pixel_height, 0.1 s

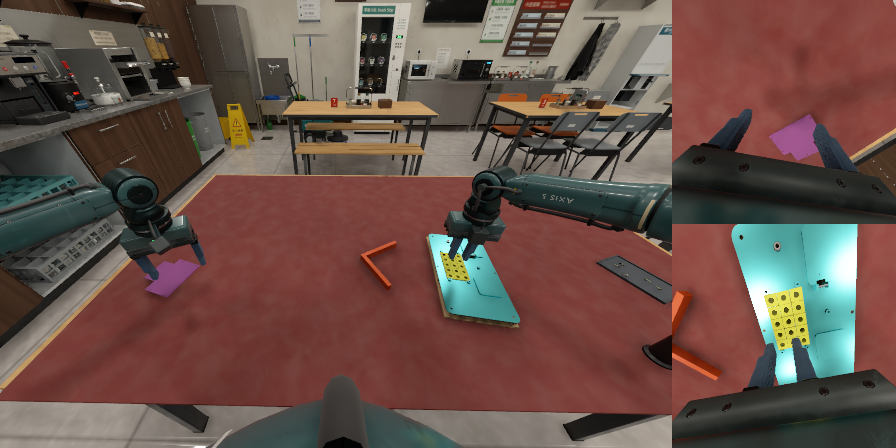R 322 423 414, 0 100 1, 99 0 -16, 23. L -368 400 353, -4 100 2, -88 -3 -47, 86. Base. Camera 510, 0 61 79, 100 0 0

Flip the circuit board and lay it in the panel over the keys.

R459259098499500500500 L167261104502474502500 B500500500
